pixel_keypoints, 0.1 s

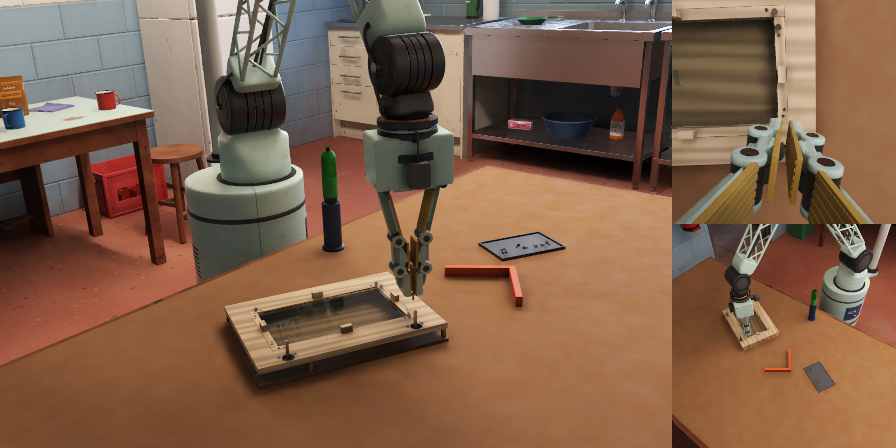R 119 89 1117, 6 94 34, 98 -12 16, 6. Base. Camera 574, -5 -94 -35

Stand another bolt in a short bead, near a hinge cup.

R569481501565590498578588497 B500500500
